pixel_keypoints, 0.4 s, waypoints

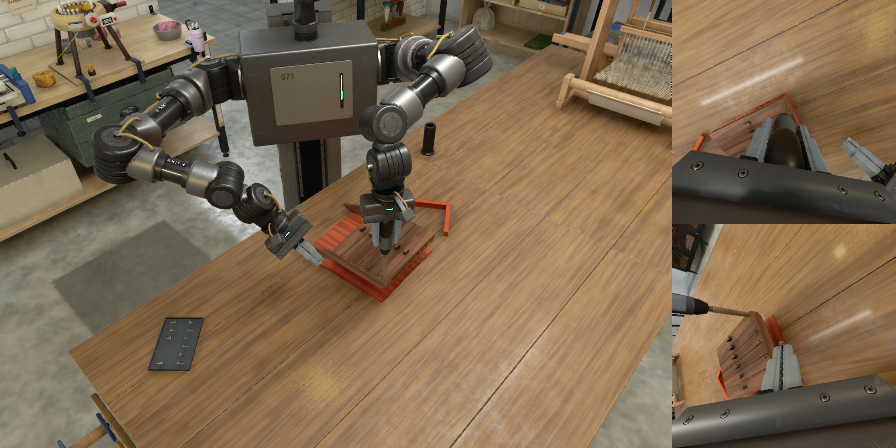R -47 84 1232, 68 63 39, -68 73 0, 2. L 113 33 1161, 3 75 66, -98 14 -11, 35. Base. Camera 1008, -3 -75 -66

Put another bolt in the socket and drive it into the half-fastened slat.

R472492526512529519510535513 L550462502539525503558521502 B500500500
